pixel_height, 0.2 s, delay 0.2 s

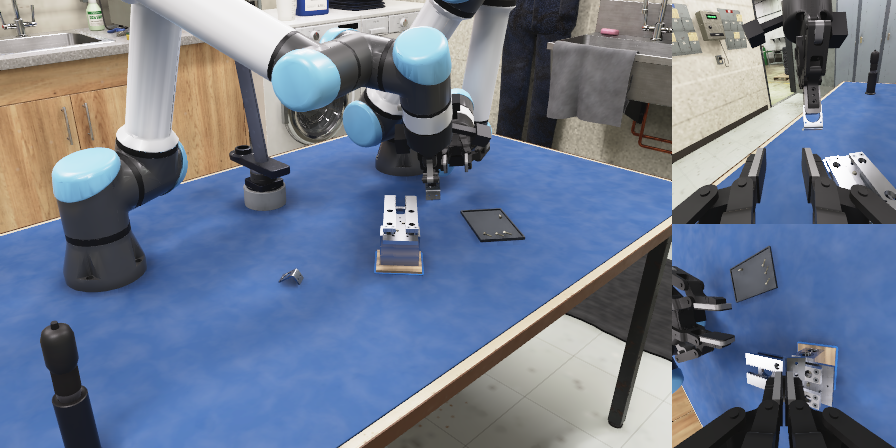R 162 385 987, 17 84 52, -8 54 -84, 2. L 224 403 1094, -16 14 -98, -98 12 18, 32. Camera 592, -1 44 90, 100 1 0

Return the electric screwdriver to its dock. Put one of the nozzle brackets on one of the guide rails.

R423177194473498508498 L465158189500501500500
